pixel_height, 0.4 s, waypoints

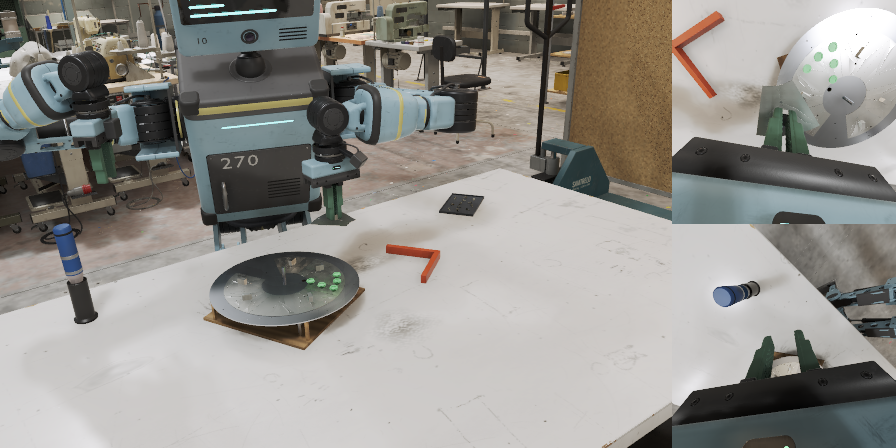R -491 360 1166, 0 100 0, 9 0 100, 30. L -32 475 1176, 0 100 0, -87 0 -50, 7. Base. Camera 645, -2 39 92, 100 6 0

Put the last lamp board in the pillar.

R105174286 L261236128500528501493 B500500500
